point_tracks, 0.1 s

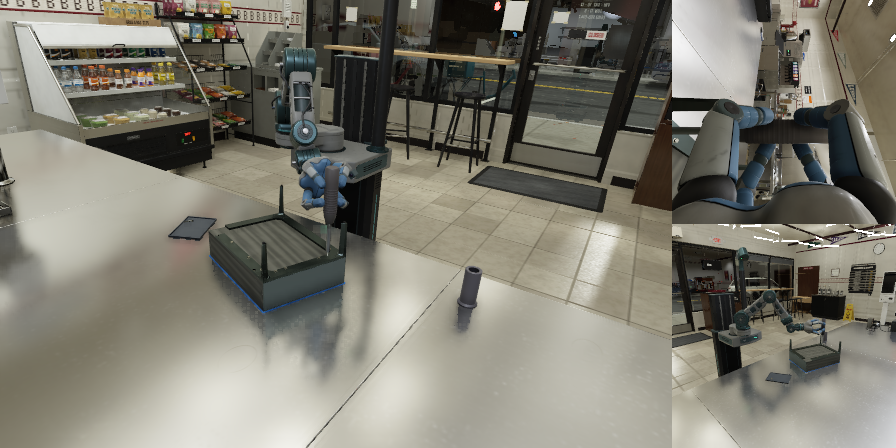R -13 -73 1013, 26 41 -88, -64 -61 -47, 43, tips 0 -32 156, 30 0 155, 0 30 156, -30 0 155. Base. Camera 1358, 5 -91 -41
0: (318.0, 175.5, 1.118)
1: (338.1, 200.3, 1.027)
2: (320.6, 182.6, 0.998)
3: (0.000, -0.032, 0.156)
4: (0.030, 0.000, 0.155)
5: (0.000, 0.030, 0.156)
6: (-0.030, 0.000, 0.155)
base: (0.000, 0.000, 0.000)

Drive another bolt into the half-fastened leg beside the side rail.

0: (318.0, 176.7, 1.119)
1: (336.1, 199.5, 1.025)
2: (322.7, 186.1, 1.002)
3: (0.001, -0.015, 0.149)
4: (-0.004, 0.004, 0.135)
5: (0.008, -0.004, 0.137)
6: (-0.003, 0.004, 0.141)
